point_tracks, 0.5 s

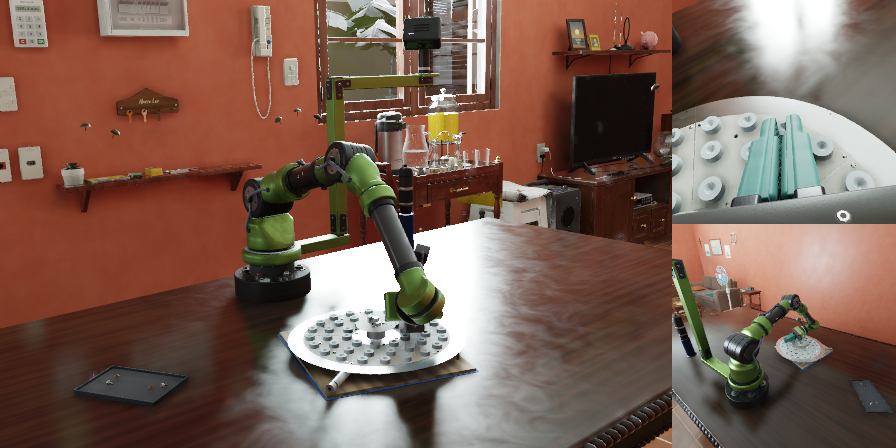R 132 159 1271, 0 19 98, 100 -4 0, 6. Camera 1228, -3 -98 -21
0: (413.3, 303.9, 1.153)
1: (399.2, 308.9, 1.271)
2: (413.3, 308.4, 1.271)

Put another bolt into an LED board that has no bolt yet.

0: (413.5, 304.6, 1.153)
1: (395.4, 310.2, 1.270)
2: (417.6, 309.2, 1.270)
